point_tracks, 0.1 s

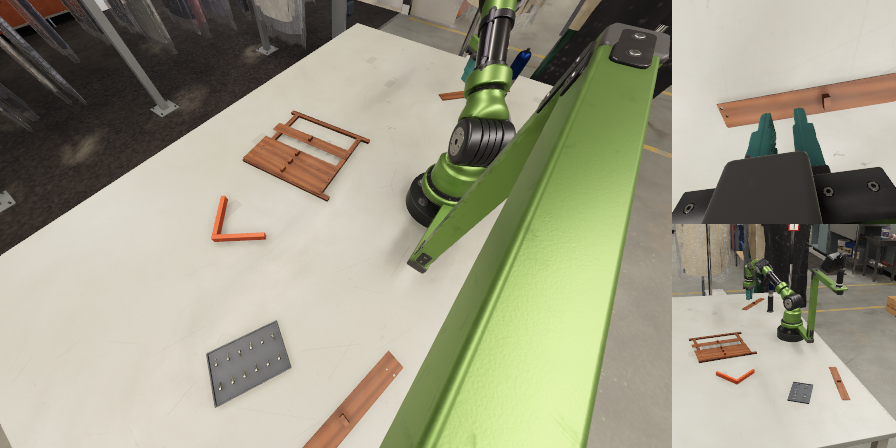R 489 -539 821, -1 48 88, 98 -17 10, 22. Camera 528, 0 -48 -88
0: (488.3, 36.2, 0.716)
1: (463.1, 76.5, 0.819)
2: (473.6, 75.3, 0.823)

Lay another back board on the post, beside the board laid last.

0: (499.0, 36.4, 0.722)
1: (472.8, 76.4, 0.825)
2: (483.2, 75.2, 0.829)
